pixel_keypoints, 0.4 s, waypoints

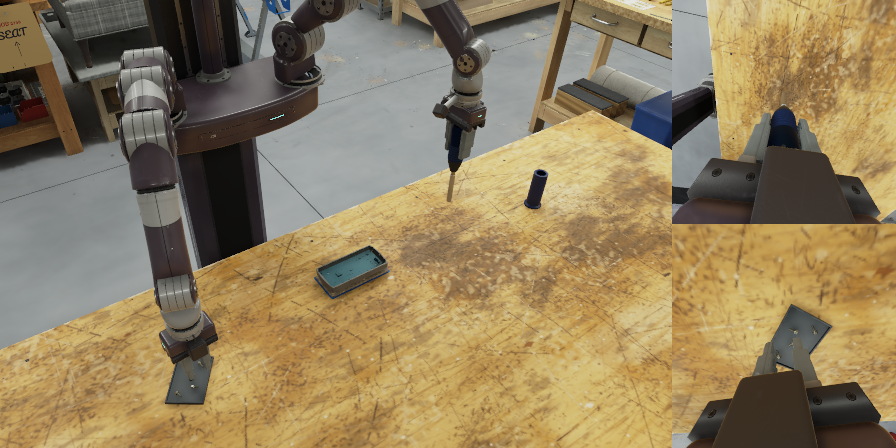R -280 288 1132, 0 76 65, -80 40 -46, 26. L 286 -177 1317, 1 77 64, 53 54 -65, 37. Base. Camera 1767, 0 -76 -65

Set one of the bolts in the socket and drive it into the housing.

R348651514370703507347708519 L627316499627393502613379497 B500500500
